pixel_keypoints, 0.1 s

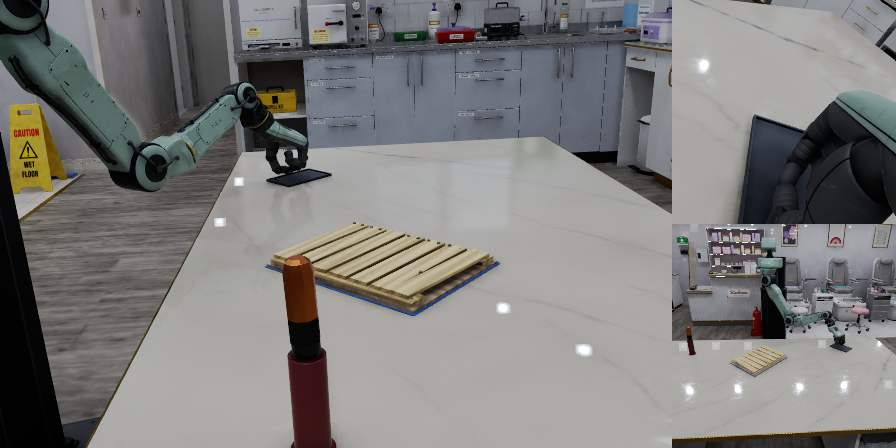R -125 -132 1775, 2 89 45, 91 -21 37, 0, tips 22 48 128, 25 64 130, 8 53 80, -13 50 71. Base. Camera 445, -5 -95 -32

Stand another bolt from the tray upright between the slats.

R452353493450419493458417493t500502499i500498499m500500500r500500500 B500500500
